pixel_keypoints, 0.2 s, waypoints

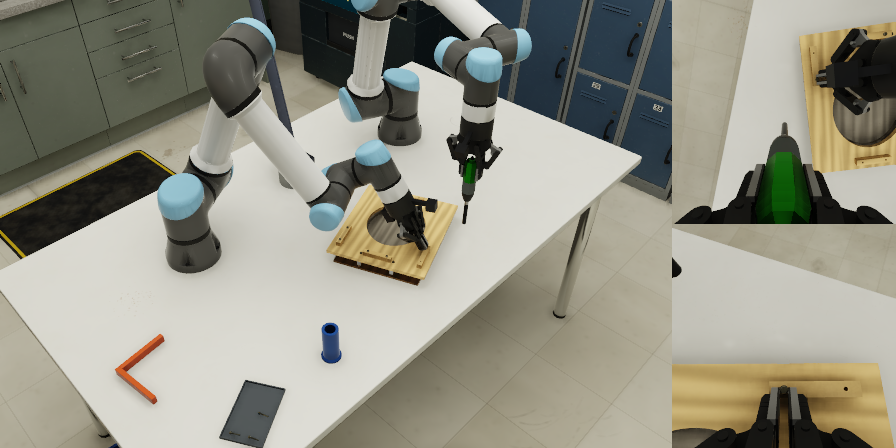R 219 43 1667, 48 77 41, -41 62 -67, 6. L 327 -132 1553, 3 77 64, -85 -31 42, 30. Camera 1202, -3 -76 -65

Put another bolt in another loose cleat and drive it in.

R563469500583520499581527502 L638352500625413498641419501
